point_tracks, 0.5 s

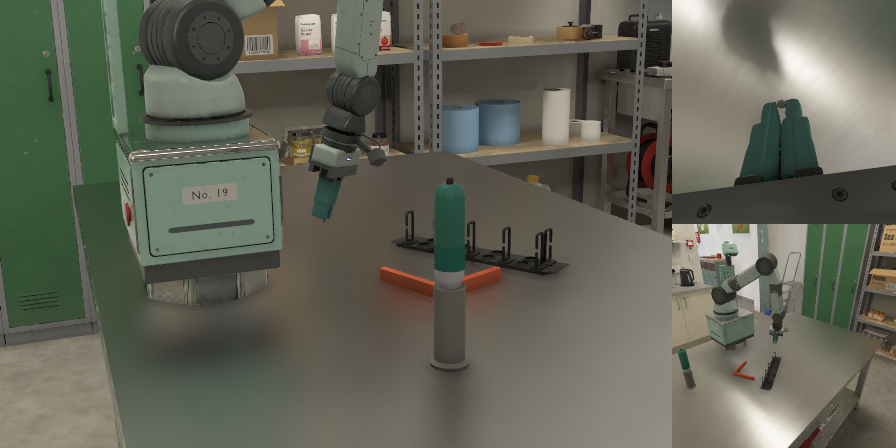R -25 -24 1630, -24 93 26, -48 12 -87, 6. Camera 449, -3 -96 -26
0: (337.6, 147.0, 1.599)
1: (324.9, 209.1, 1.642)
2: (317.9, 210.7, 1.619)

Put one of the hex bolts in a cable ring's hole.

0: (375.0, 146.1, 1.562)
1: (381.8, 212.7, 1.592)
2: (375.4, 214.7, 1.577)
